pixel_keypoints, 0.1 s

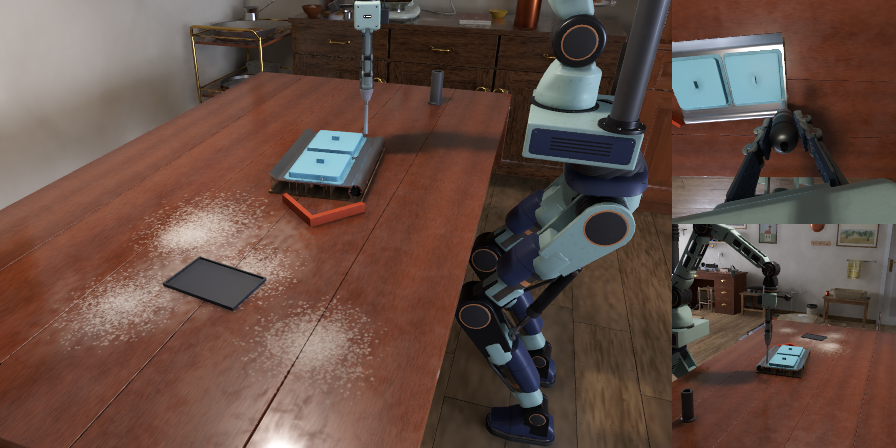R 78 -369 1382, 2 87 50, 5 -50 87, 36. Base. Camera 554, 0 -87 -49

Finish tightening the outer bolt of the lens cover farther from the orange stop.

R530207500530284503530278497 B500500500
